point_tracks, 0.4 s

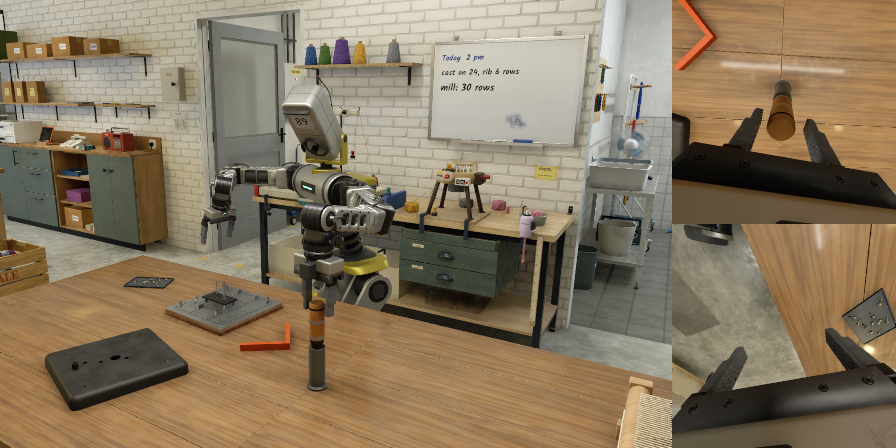R -444 49 2002, -21 90 38, -63 18 -76, 110. L -40 187 1213, -1 97 24, 75 16 -65, 58. Base. Camera 666, 0 -97 -24
0: (219.8, 206.9, 1.956)
1: (229.3, 233.0, 2.051)
2: (201.5, 239.8, 1.952)
10: (317.5, 255.0, 1.184)
11: (330.3, 310.6, 1.188)
12: (305.2, 301.5, 1.238)
base: (0.000, 0.000, 0.000)

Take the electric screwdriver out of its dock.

10: (316.1, 263.8, 1.190)
11: (327.4, 318.6, 1.196)
12: (305.4, 310.2, 1.240)
